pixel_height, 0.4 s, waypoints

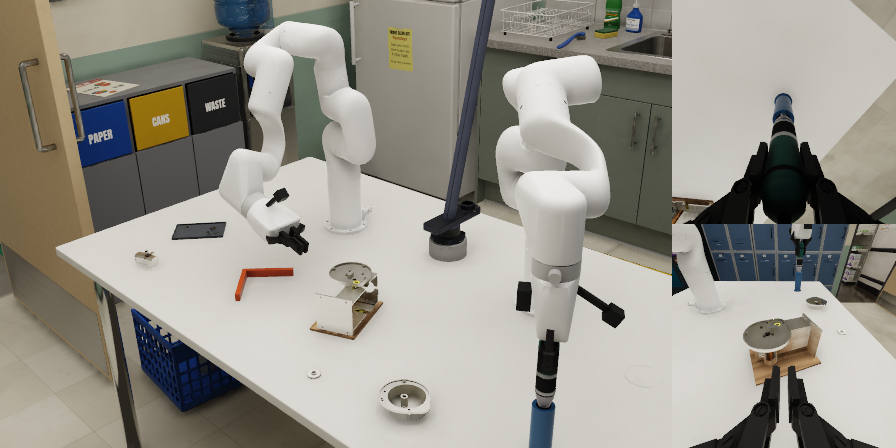R -128 816 1654, 65 30 -70, -73 0 -69, 8. L 313 735 1052, 0 100 -1, -28 -1 -96, 33. Camera 953, -2 42 91, 100 5 0

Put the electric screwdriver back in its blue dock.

R297243137500500500501 L547356209500500500467
